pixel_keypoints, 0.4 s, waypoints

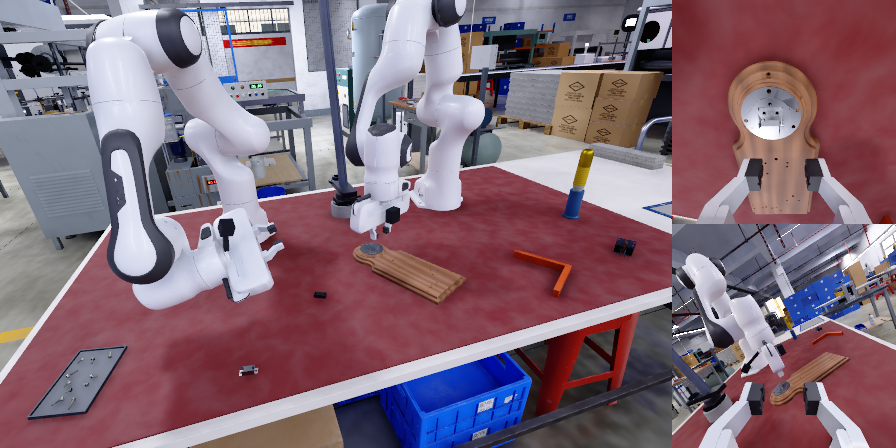R -132 28 717, 90 -42 11, 41 74 -53, 33. L 124 21 939, 5 90 44, 75 -33 58, 36. Camera 519, -6 -90 -44

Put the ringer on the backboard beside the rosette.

R384554500 L606448468611506467593515472
